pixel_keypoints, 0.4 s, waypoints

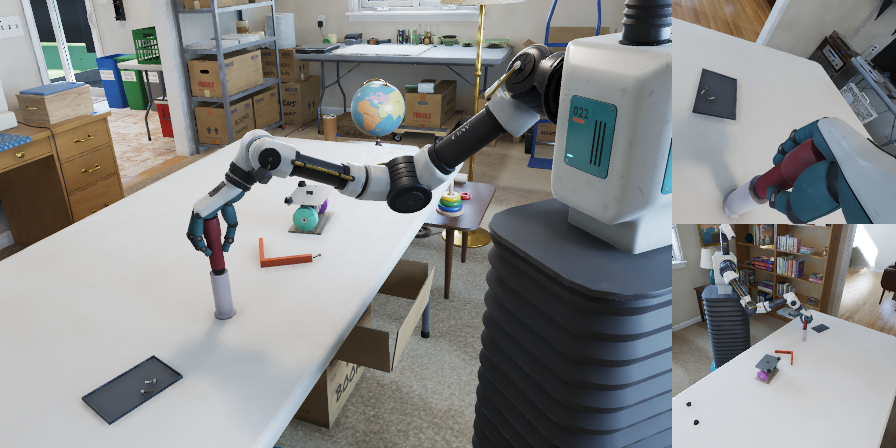R -248 48 1128, -1 93 36, -93 12 -34, 23, tips 16 29 124, 24 65 125, 6 68 125, -10 43 56, -22 42 51. Base. Camera 682, -4 -90 -43

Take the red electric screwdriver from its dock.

R374430489385513487372515491t502518494i499492498m499489496r500500500l500500500 B500500500
